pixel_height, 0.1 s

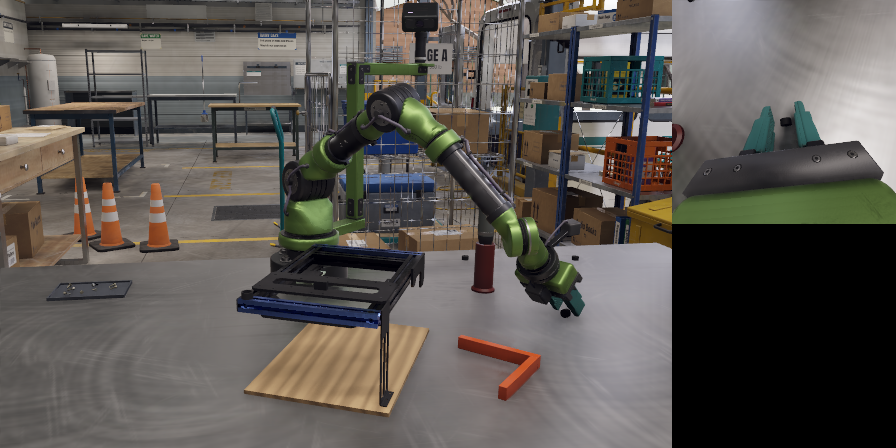R 424 405 1113, 57 69 45, 62 0 -79, 31. Camera 431, 0 22 97, 100 0 0

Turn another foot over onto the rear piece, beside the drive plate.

R567302026489500514500
